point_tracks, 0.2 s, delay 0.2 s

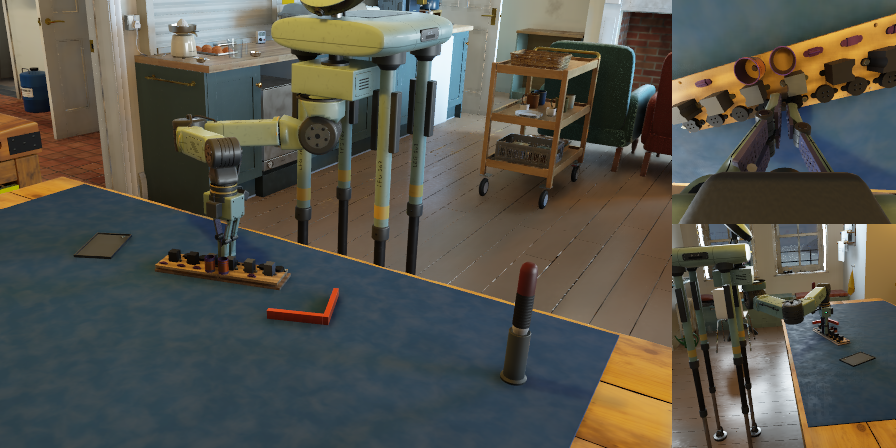R -269 66 1602, -4 94 34, -87 -20 46, 6. Base. Camera 707, 2 -93 -37
0: (223.0, 203.2, 1.561)
1: (228.4, 251.4, 1.596)
2: (219.9, 249.1, 1.608)
base: (0.000, 0.000, 0.000)

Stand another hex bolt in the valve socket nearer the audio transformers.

0: (223.1, 204.6, 1.562)
1: (228.0, 252.6, 1.597)
2: (220.3, 250.5, 1.608)
